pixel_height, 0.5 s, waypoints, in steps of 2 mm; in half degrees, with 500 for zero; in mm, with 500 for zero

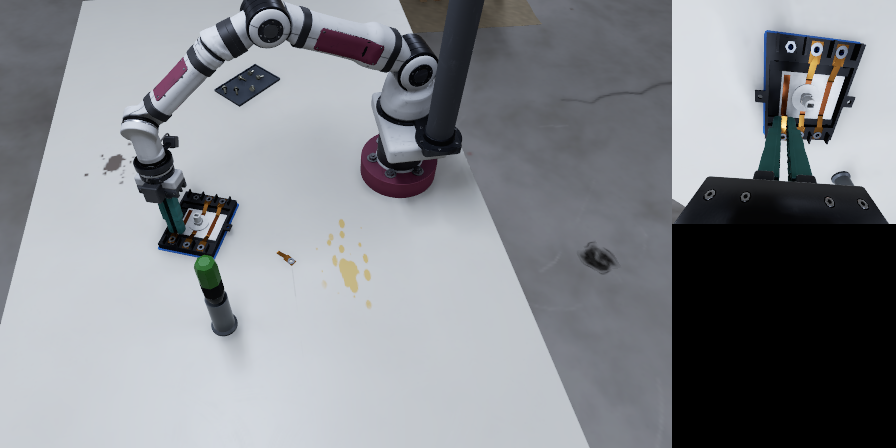R -319 869 679, 6 99 -14, 97 -9 -22, 7. Camera 1661, 0 78 62, 100 -1 0

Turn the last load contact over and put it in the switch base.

R177228392500500500493
